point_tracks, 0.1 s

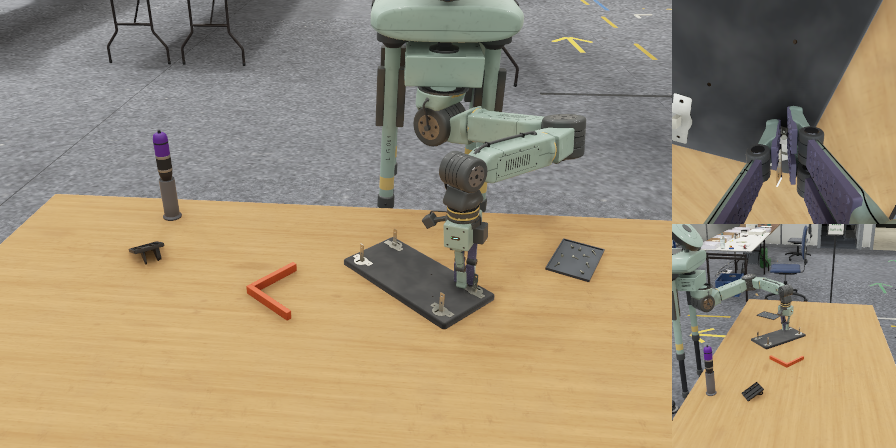R 267 114 1314, 10 87 48, 51 -46 73, 6. Base. Camera 788, -1 -87 -50
0: (462.1, 227.6, 1.257)
1: (460.0, 280.5, 1.304)
2: (464.4, 274.1, 1.323)
base: (0.000, 0.000, 0.000)

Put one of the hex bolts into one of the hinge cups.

0: (462.7, 228.9, 1.257)
1: (461.1, 280.9, 1.307)
2: (464.5, 276.0, 1.322)
